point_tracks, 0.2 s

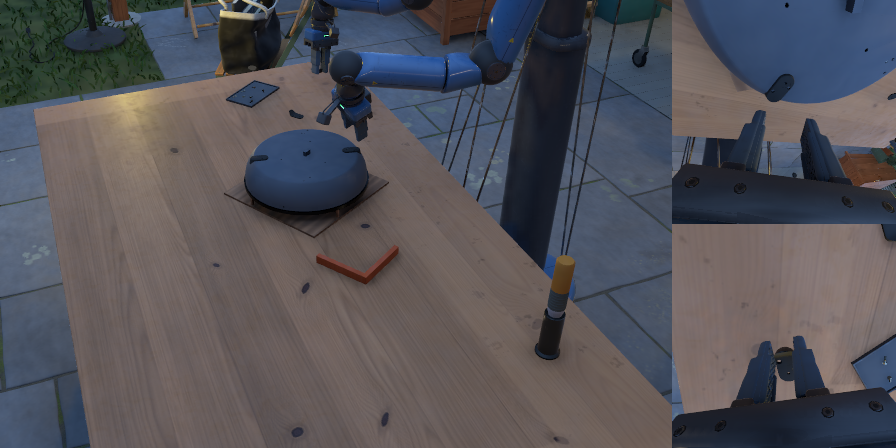R -49 -473 2403, -6 89 46, -81 23 -55, 22. L 47 -230 1899, 11 48 87, -58 -68 45, 40. Base. Camera 1855, -1 -81 -59
0: (320.8, 28.4, 2.348)
1: (324.4, 67.0, 2.415)
2: (313.2, 68.7, 2.392)
10: (349.8, 96.6, 1.795)
11: (347.3, 119.9, 1.913)
12: (361.9, 135.4, 1.886)
base: (0.000, 0.000, 0.000)

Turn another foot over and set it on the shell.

0: (325.5, 29.1, 2.315)
1: (326.5, 70.0, 2.363)
2: (317.8, 70.1, 2.346)
10: (354.3, 103.0, 1.781)
11: (349.1, 117.6, 1.903)
12: (367.7, 132.0, 1.887)
